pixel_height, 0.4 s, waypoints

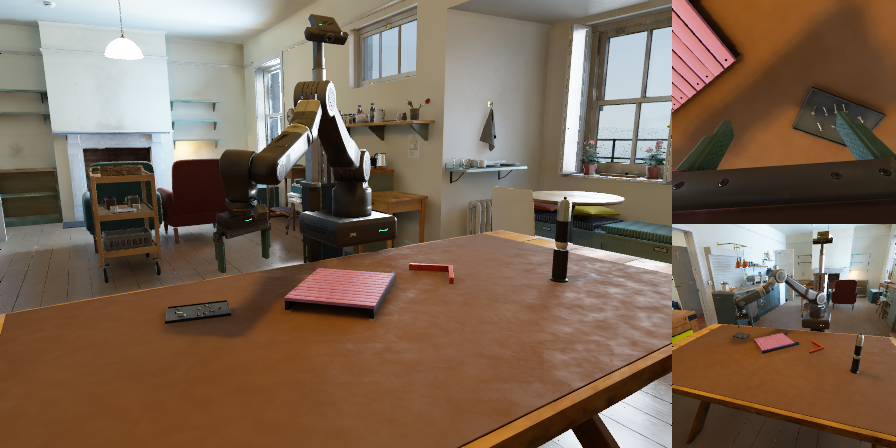R -220 284 1057, -3 99 16, -73 8 -68, 110. Base. Camera 415, 0 19 98, 100 1 0

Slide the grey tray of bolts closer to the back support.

R194278089503549514500 B500500500
